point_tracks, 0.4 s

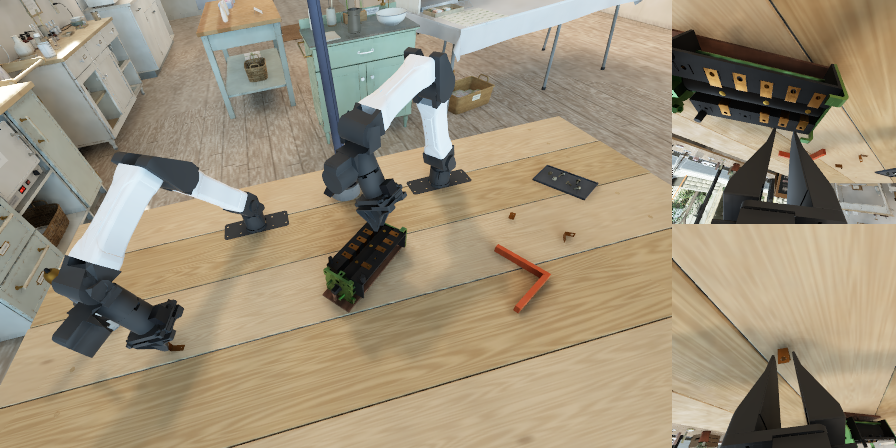R -383 267 723, 41 64 65, -1 -71 70, 22. L 101 1 790, 44 81 38, 63 -58 52, 21. Camera 682, -11 -70 -70
0: (118.9, 318.1, 0.645)
1: (160.7, 351.4, 0.708)
2: (167.5, 333.1, 0.738)
10: (356.3, 181.1, 0.744)
11: (381.1, 218.5, 0.801)
12: (371.6, 228.4, 0.780)

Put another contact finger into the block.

0: (118.7, 318.0, 0.645)
1: (161.1, 349.7, 0.711)
2: (166.8, 334.6, 0.735)
10: (356.3, 181.1, 0.744)
11: (381.1, 218.6, 0.801)
12: (371.6, 228.4, 0.780)
